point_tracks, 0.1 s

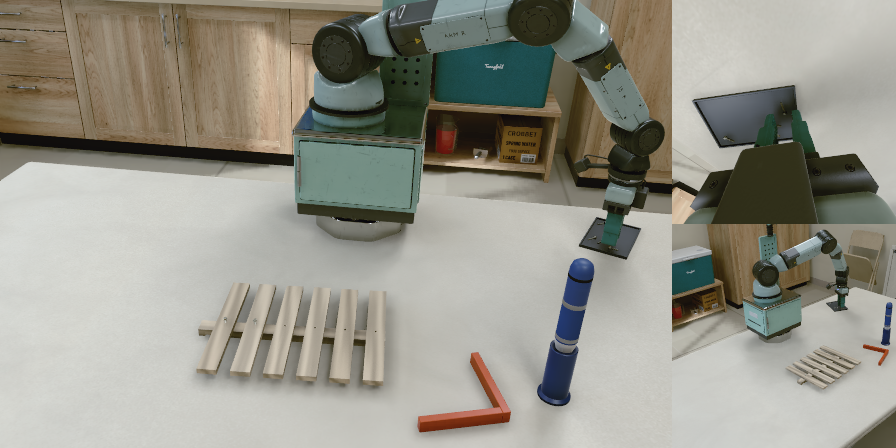R 566 23 1337, -2 88 47, -50 40 -76, 24. Camera 682, 1 -88 -47
0: (623.3, 181.3, 1.280)
1: (612.0, 230.0, 1.354)
2: (608.2, 238.9, 1.321)

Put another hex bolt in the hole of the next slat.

0: (621.7, 184.7, 1.285)
1: (610.0, 234.3, 1.354)
2: (607.2, 240.8, 1.330)
